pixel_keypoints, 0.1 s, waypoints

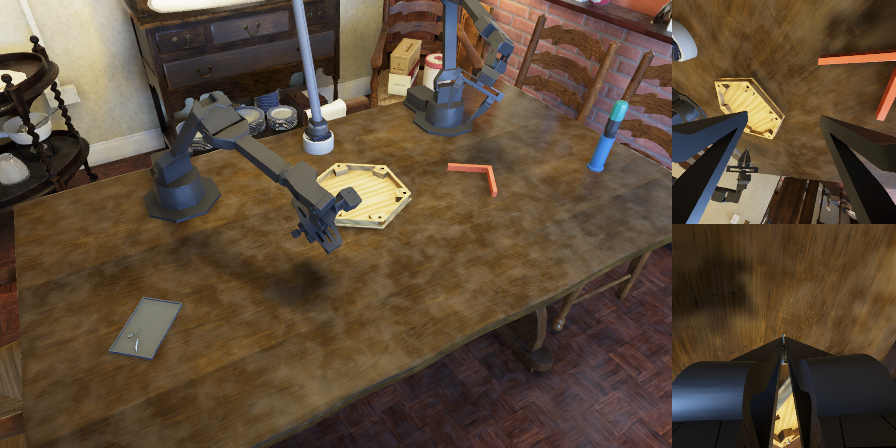R -61 29 1178, -17 35 92, -58 -79 20, 2. L 354 -317 1373, -48 79 39, 86 52 0, 66. Camera 1619, 0 -75 -66

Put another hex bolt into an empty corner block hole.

R488470521485499521481493519 L647276500635344500609321500
